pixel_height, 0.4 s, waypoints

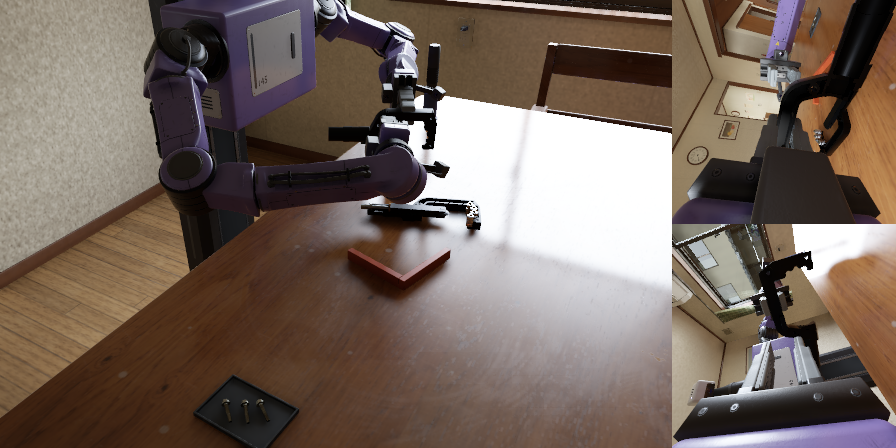R 93 426 1023, -1 4 100, -11 99 -4, 30. L 142 426 1111, 0 10 -99, -3 99 10, 21. Camera 600, -1 53 85, 100 1 0

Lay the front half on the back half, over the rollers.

R382126173505501488500 L397113179488500497479
